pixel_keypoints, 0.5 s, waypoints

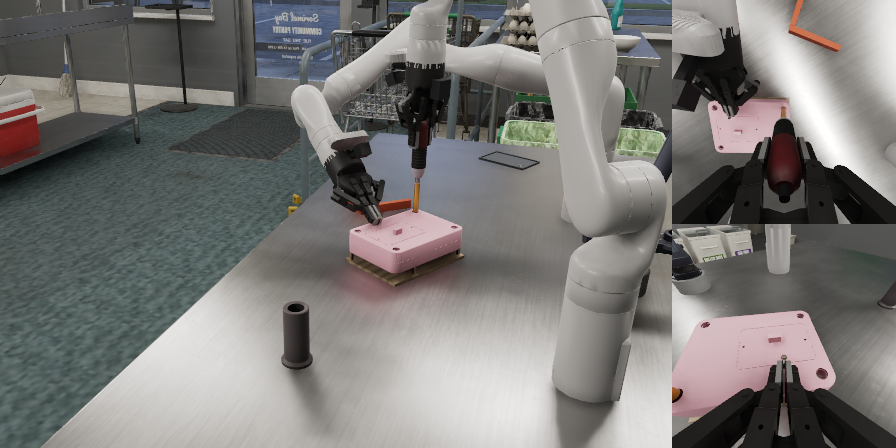R 73 -22 1310, 44 77 -47, -86 19 -48, 1. L 170 -179 1311, -2 91 41, 75 -26 60, 29. Camera 579, 0 -92 -39

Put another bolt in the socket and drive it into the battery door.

R509419501538483500532485502 L587275500586363493579366507
